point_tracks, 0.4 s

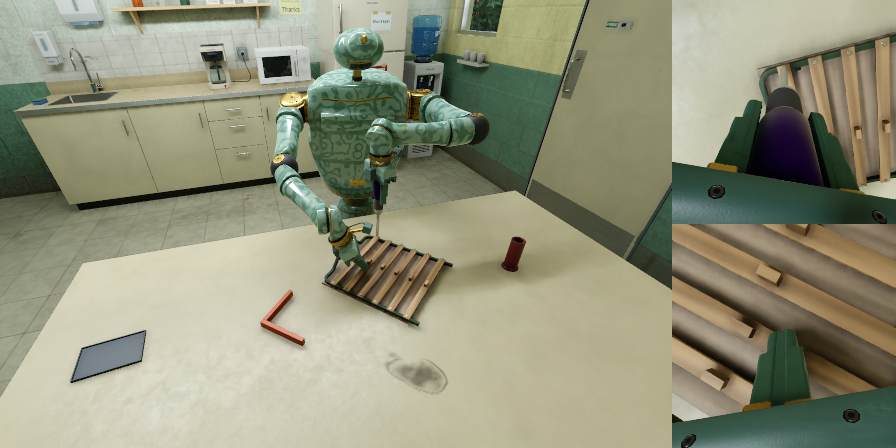R 87 130 987, 53 67 51, 10 55 -83, 0. L 140 -85 1051, 4 84 54, 47 46 -75, 36. Base. Camera 692, -3 -83 -55
0: (343.0, 239.9, 0.925)
1: (362.7, 263.2, 0.995)
2: (363.8, 267.5, 0.978)
10: (379.2, 162.3, 0.986)
11: (382.8, 200.5, 1.030)
12: (373.1, 193.6, 1.072)
base: (0.000, 0.000, 0.000)

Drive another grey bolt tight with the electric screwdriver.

0: (343.3, 241.6, 0.928)
1: (362.7, 264.8, 0.998)
2: (363.8, 269.1, 0.982)
10: (379.0, 163.6, 0.988)
11: (383.1, 200.4, 1.039)
12: (372.8, 195.6, 1.068)
